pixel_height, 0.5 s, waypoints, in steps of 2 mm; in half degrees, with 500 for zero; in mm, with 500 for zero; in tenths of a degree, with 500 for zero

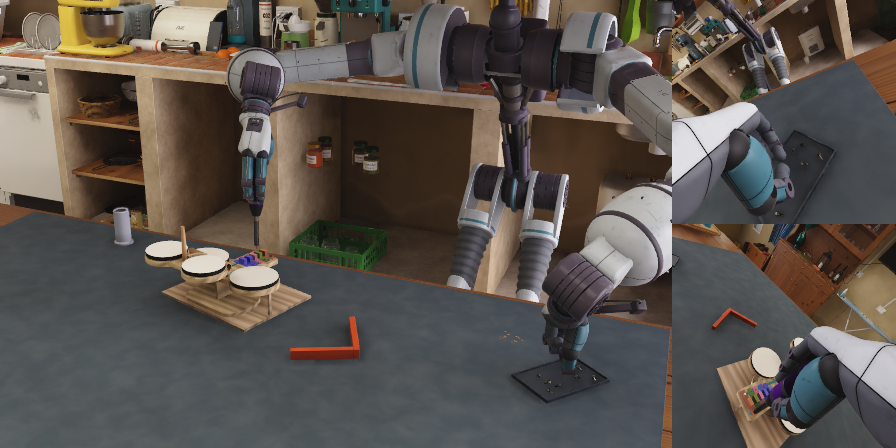R -172 569 1645, -5 100 -3, -10 -3 -99, 24, tips 21 36 153, 33 79 154, 9 82 154. L 414 758 1229, 4 100 3, -3 3 -100, 0, tips 24 -45 133, 27 -72 136, 9 -54 93. Base. Camera 1547, 0 37 93, 100 0 0

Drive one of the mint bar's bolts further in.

R256185494500500500485t500524492i499493498m499485494 L562365394i500500500m500499499 B500500500
